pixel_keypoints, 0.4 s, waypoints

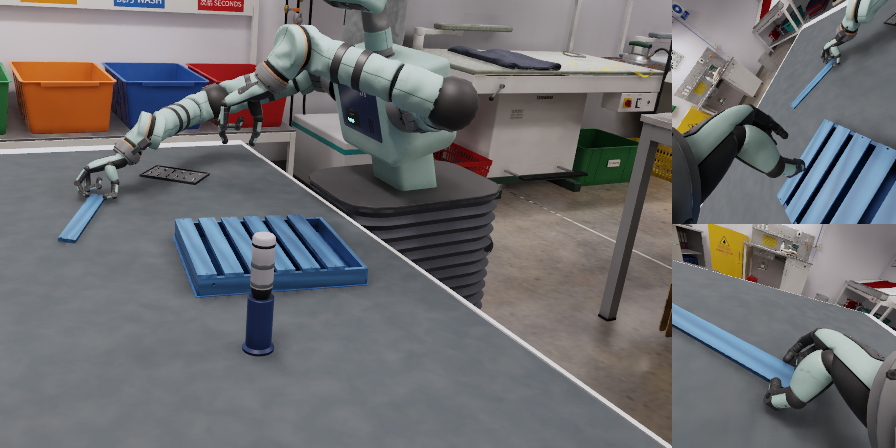R -534 -55 1638, -7 98 -18, -98 -11 -18, 17, tips 15 18 92, 14 57 92, 5 37 53. L -179 -157 1363, -9 93 34, 99 7 7, 23, tips 13 -15 105, 13 -64 106, 5 -37 62. Base. Camera 567, 9 -93 -35

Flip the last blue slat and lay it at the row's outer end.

R265379506269458513258457512t499506497i501492497m500500500 L405275500413373500392371500t500500500i500500500m500500500 B500500500
